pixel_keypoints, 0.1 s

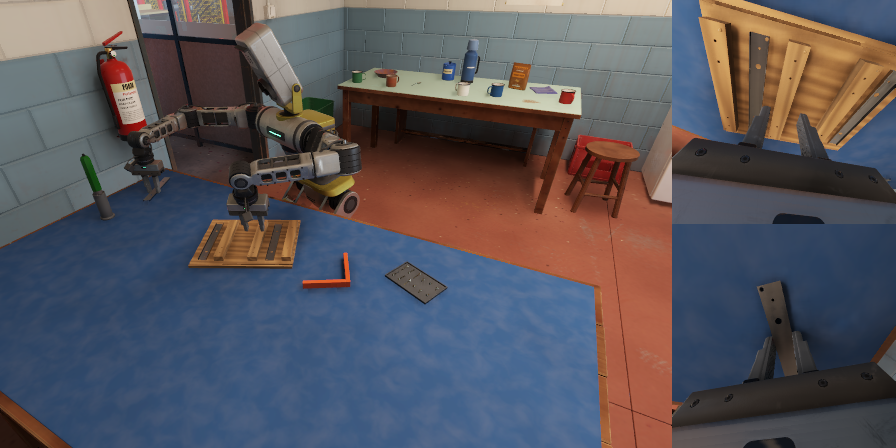R -730 -137 1534, 1 84 54, -100 -2 4, 25. L -251 8 1176, 1 66 75, -100 -1 2, 38. Base. Camera 734, -1 -84 -55

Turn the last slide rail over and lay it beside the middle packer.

R309402496321444497315443496 L409460501407499503425500504 B500500500
